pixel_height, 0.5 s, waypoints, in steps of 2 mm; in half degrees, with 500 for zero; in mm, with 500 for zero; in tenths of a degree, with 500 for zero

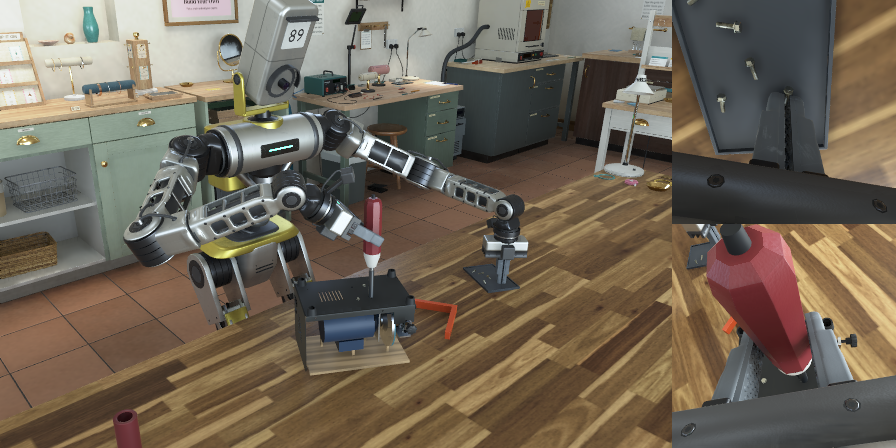R 77 480 1108, 78 56 28, 34 0 -94, 33. L 458 756 1456, 0 100 0, 100 0 -3, 2. Base. Camera 1531, 0 38 93, 100 0 0

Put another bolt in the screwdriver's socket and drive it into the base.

R372237523500500501490 L500273395500497502502
